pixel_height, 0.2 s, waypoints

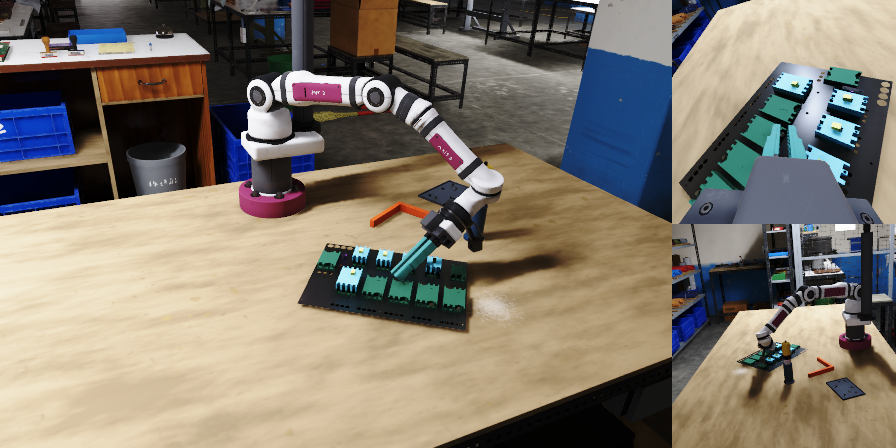R 140 587 905, -69 63 -34, -23 25 94, 10. Camera 621, 1 47 88, 100 -2 0

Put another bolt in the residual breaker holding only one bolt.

R399267043502499498500
